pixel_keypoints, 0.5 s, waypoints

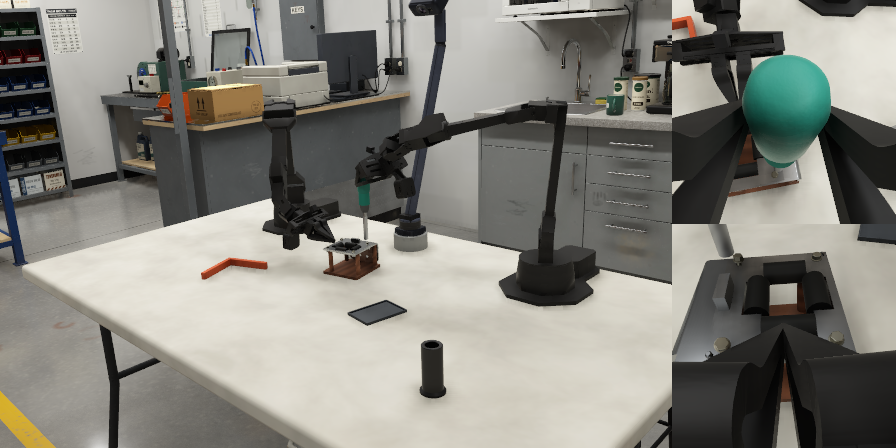R -13 45 1803, 74 55 -39, -60 26 -76, 0. L 73 -108 1739, -47 47 75, 75 -23 62, 34. Camera 632, -6 -96 -28

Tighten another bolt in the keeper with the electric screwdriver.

R463487500497521500492524500 L548401501530436499518441503
